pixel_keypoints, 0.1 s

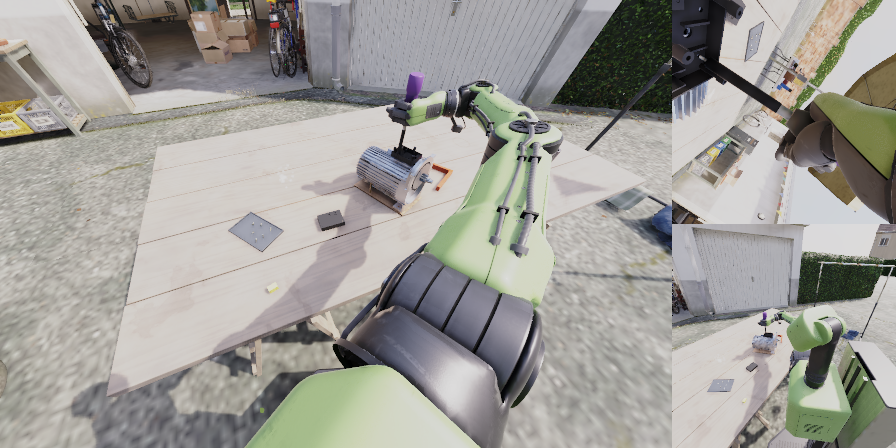R 161 -333 649, -70 -47 54, -70 60 -38, 0, tips 11 60 118, 20 49 119, 6 44 75, -9 36 67. Base. Head -48 50. Camera 559, 0 -64 -77

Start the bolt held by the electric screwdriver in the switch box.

R592341499556327500552331500t508520488i501488493m500499497r500502496 B500500500 E500500
